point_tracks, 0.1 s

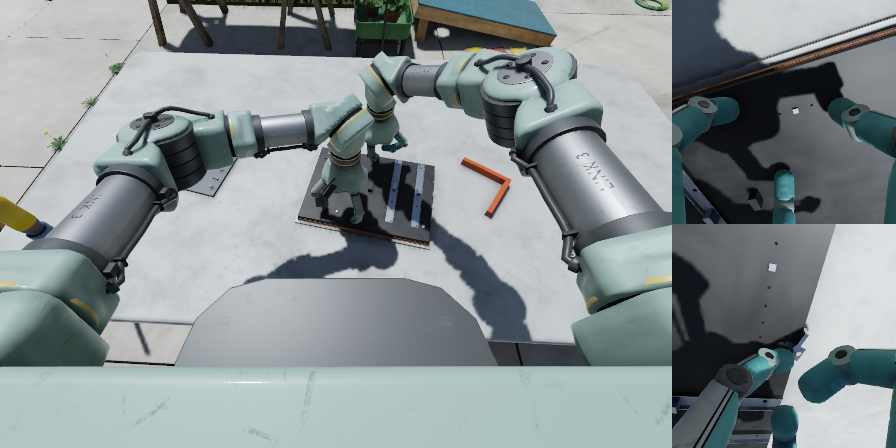R 108 -183 780, 8 40 91, 51 -80 31, 10, tips 0 0 147, 17 10 108, -17 10 109. L 19 -48 698, 1 52 85, -100 0 1, 76, tips 0 46 146, 40 -23 147, -40 -23 146. Base. Head 0 59. Camera 1369, 0 -52 -85
0: (378.2, 122.1, 0.670)
1: (372.8, 158.4, 0.775)
2: (378.1, 150.1, 0.784)
3: (0.000, 0.000, 0.147)
4: (0.017, 0.010, 0.108)
5: (-0.017, 0.010, 0.109)
10: (343.8, 168.8, 0.595)
11: (322.9, 202.9, 0.698)
12: (363.2, 203.0, 0.697)
13: (0.000, 0.046, 0.146)
14: (0.040, -0.023, 0.147)
15: (-0.040, -0.023, 0.146)
base: (0.000, 0.000, 0.000)
head: (0.000, 1.021)

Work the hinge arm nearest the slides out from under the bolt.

0: (378.8, 123.8, 0.677)
1: (373.6, 159.5, 0.782)
2: (378.9, 151.2, 0.791)
3: (0.000, -0.001, 0.147)
5: (-0.016, 0.010, 0.109)
10: (344.0, 168.6, 0.596)
11: (322.9, 202.7, 0.699)
12: (363.3, 202.8, 0.698)
13: (0.000, 0.046, 0.147)
14: (0.040, -0.023, 0.146)
